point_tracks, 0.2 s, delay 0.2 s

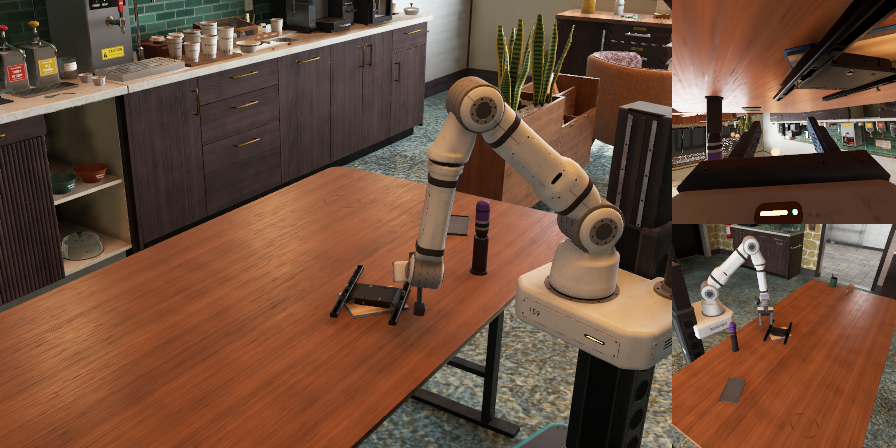R 186 115 1897, -3 6 100, -100 5 -3, 66. Base. Camera 930, 0 -92 -39
0: (417.9, 270.2, 1.777)
1: (428.7, 269.1, 1.898)
2: (393.8, 270.8, 1.896)
base: (0.000, 0.000, 0.000)

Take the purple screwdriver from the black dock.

0: (406.7, 252.2, 1.792)
1: (433.7, 264.4, 1.890)
2: (399.6, 260.1, 1.917)
